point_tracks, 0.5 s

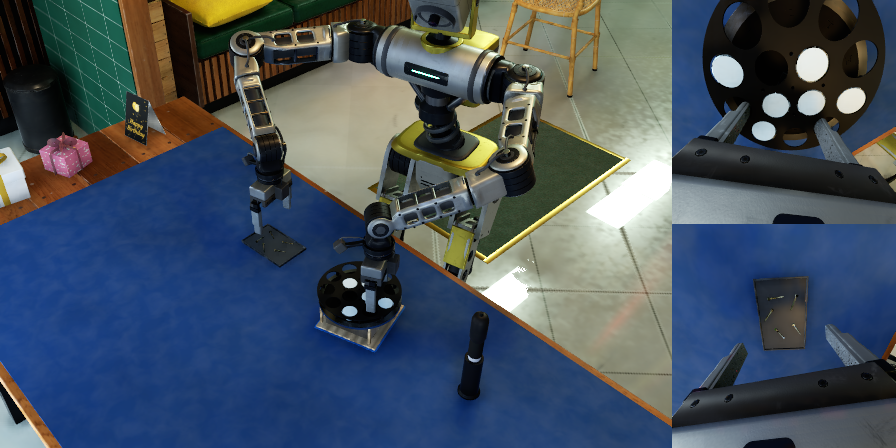R -160 -20 1883, 0 77 64, 54 -54 65, 110. L 94 155 1679, 1 78 63, 32 -60 74, 90. Base. Camera 1280, -1 -77 -64
0: (269.3, 177.1, 1.806)
1: (256.6, 229.2, 1.841)
2: (287.0, 202.0, 1.925)
10: (377.4, 251.2, 1.604)
11: (382.9, 275.3, 1.719)
12: (369.4, 307.6, 1.638)
base: (0.000, 0.000, 0.000)

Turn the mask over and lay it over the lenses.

10: (377.2, 252.7, 1.607)
11: (382.1, 278.0, 1.719)
12: (369.8, 307.6, 1.645)
